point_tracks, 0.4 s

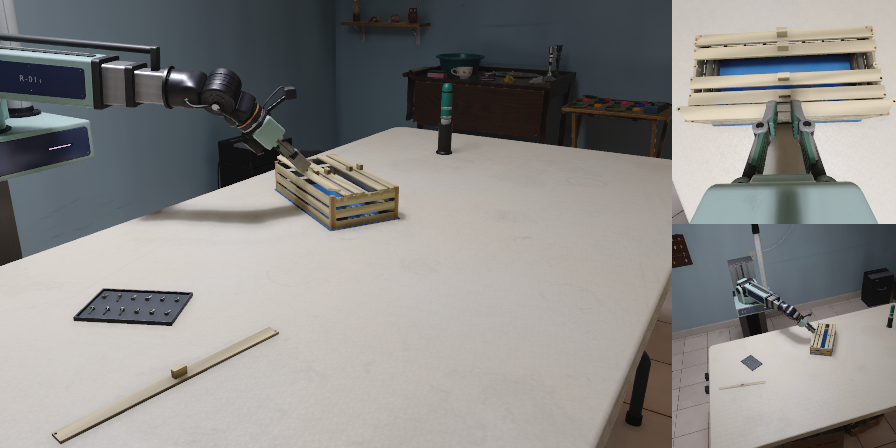R -77 -132 1350, 64 55 54, 44 31 -84, 17. Base. Camera 449, -1 -94 -35
0: (259.4, 126.0, 1.286)
1: (295.8, 159.2, 1.366)
2: (302.5, 163.2, 1.335)
base: (0.000, 0.000, 0.000)

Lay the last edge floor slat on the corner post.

0: (260.4, 130.3, 1.290)
1: (297.4, 163.6, 1.366)
2: (302.6, 166.7, 1.342)
